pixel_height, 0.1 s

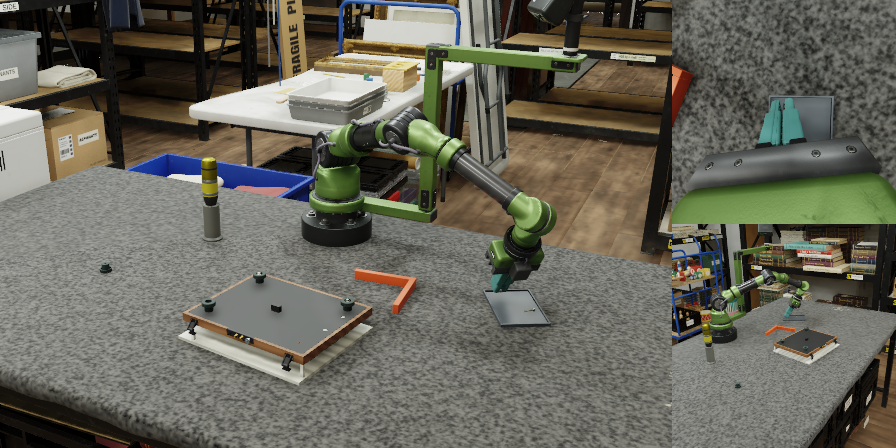R 334 698 1459, -13 85 51, 97 1 24, 6. Camera 731, 0 36 93, 100 -1 0

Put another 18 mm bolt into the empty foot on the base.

R499282034500518500494
